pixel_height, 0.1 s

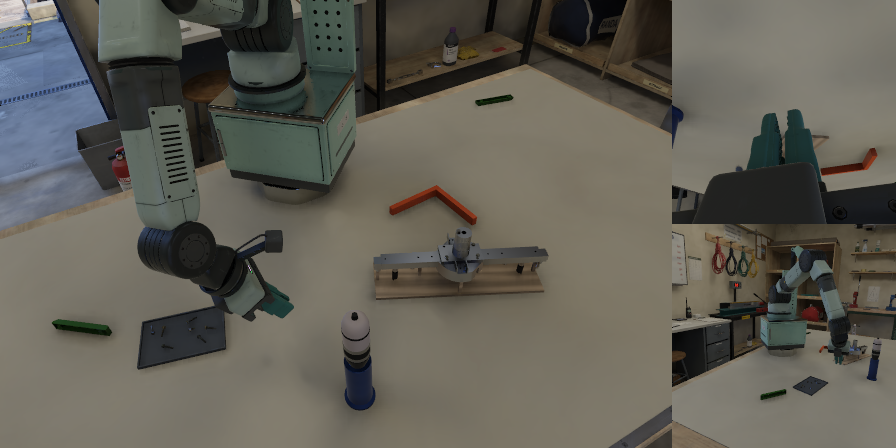R -130 590 448, 44 87 22, -47 1 89, 8. Camera 670, -5 68 73, 100 7 0

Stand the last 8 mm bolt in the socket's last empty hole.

R249310073499496503501
